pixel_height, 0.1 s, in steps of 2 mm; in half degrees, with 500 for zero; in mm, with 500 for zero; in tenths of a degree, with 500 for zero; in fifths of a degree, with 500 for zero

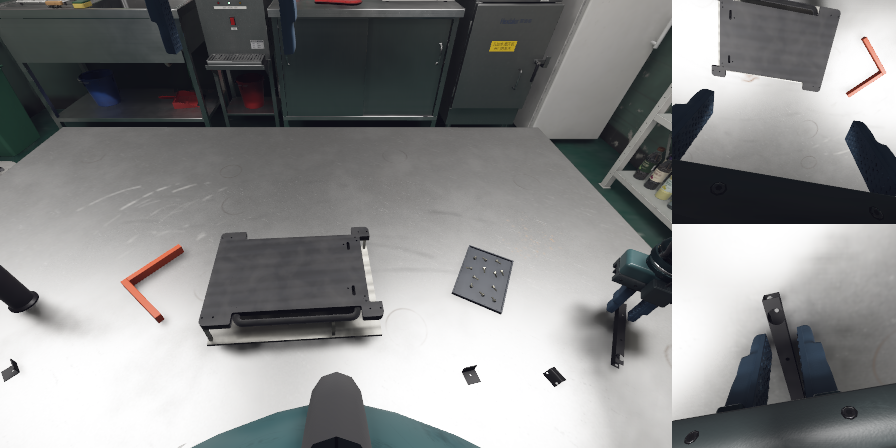R 544 541 327, 0 100 0, 82 0 -57, 23. L -109 93 371, 0 100 0, -100 0 0, 110. Base. Head 0 44. Camera 1315, 0 69 72, 100 0 0

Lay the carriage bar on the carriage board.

R622309387500500500497 L229038611 B500500500
